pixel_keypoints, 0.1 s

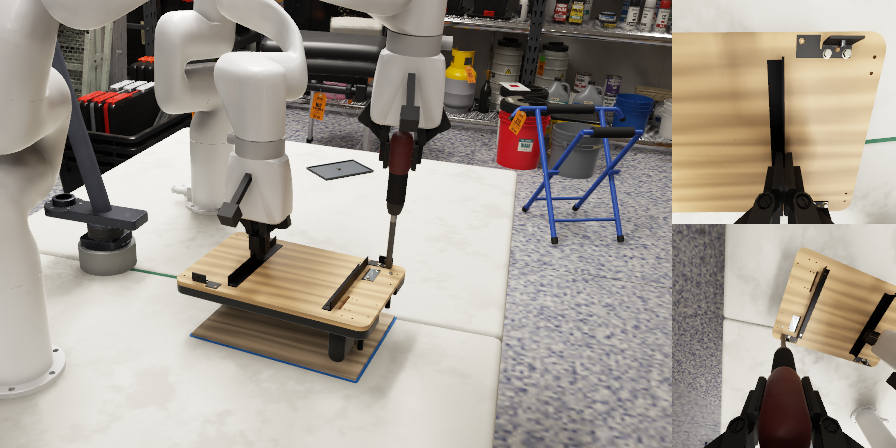R 96 -108 1039, -7 89 46, -100 -9 2, 34. L -122 28 1118, -5 91 41, -93 -20 32, 1. Camera 610, 5 -91 -40

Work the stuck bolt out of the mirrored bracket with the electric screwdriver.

R583273500576393500562390499 L423419500418524499427527500
